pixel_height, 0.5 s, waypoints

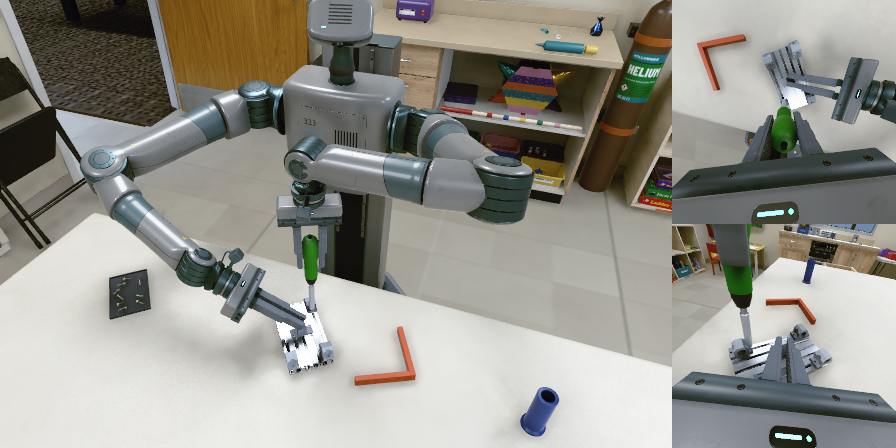R -80 828 677, 87 46 -20, -23 0 -97, 8. L -51 700 740, -1 100 0, -100 -1 -9, 36. Base. Camera 889, 0 63 78, 100 -1 0

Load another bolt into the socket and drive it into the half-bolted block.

R298321057501500501501 L309248226500500500490 B500500500
